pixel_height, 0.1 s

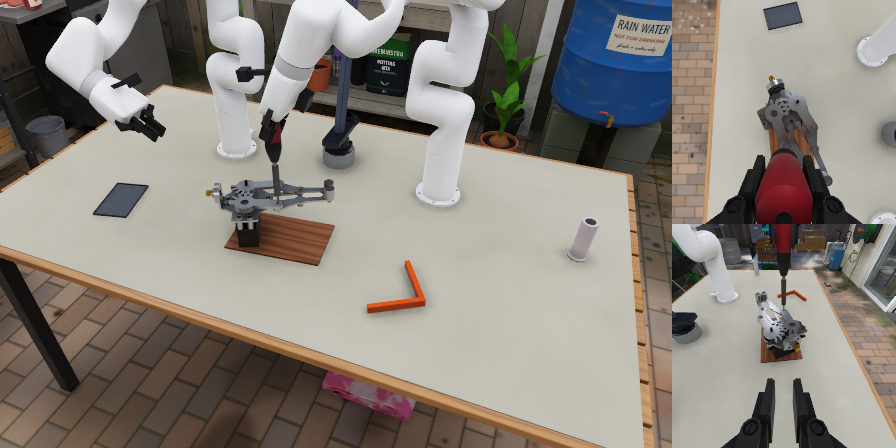R -442 620 1109, 79 53 -31, -37 0 -93, 18. L -134 546 988, -34 93 14, 37 0 93, 37. Camera 881, 0 64 77, 100 0 0

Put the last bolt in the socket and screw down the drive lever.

R151128261 L272127333500500500491
